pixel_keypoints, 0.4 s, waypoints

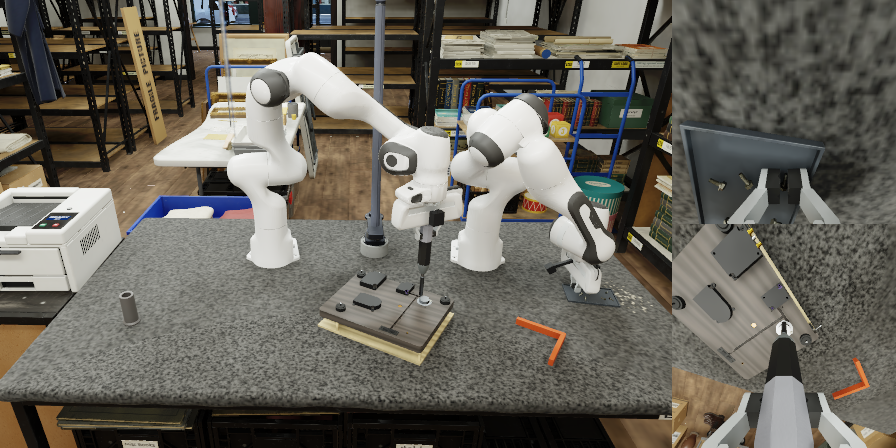R 244 26 1342, 1 90 43, 92 -18 36, 32. L 759 197 1572, 0 90 43, 2 -43 90, 6. Camera 879, 0 -90 -44

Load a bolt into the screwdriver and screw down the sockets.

R592449499582512500596508497 L745543500735590497738595503
